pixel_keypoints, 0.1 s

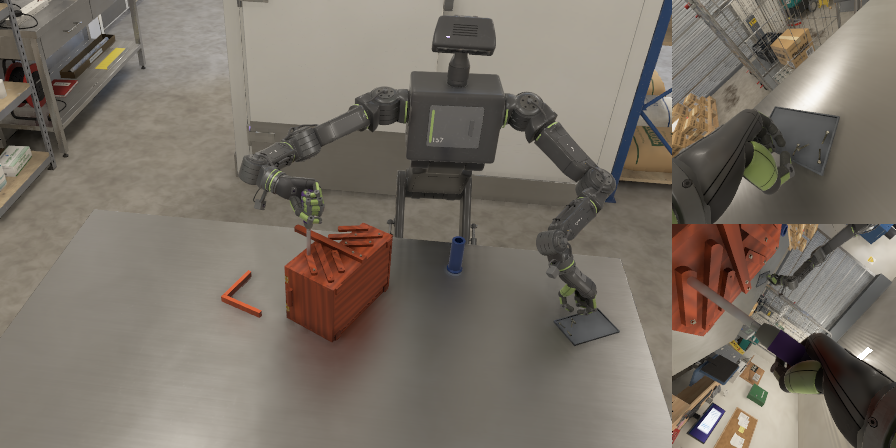R -48 -11 1637, 35 67 -65, 92 -13 36, 0, tips 35 63 103, 20 37 69, 6 36 68, -9 32 63, -22 38 55. L 661 247 1865, -5 85 52, -93 -23 29, 1, tips 18 -35 106, 18 -58 108, 7 -43 74, -10 -40 66, -22 -39 60. Base. Camera 2090, 1 -80 -60

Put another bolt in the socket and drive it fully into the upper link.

R464448502476496501483494501t499502499i501507489m501508491r499510488l500500500 L746579500730630501740634499t500500500i500500500m500500500r500501499l500500499 B500500500
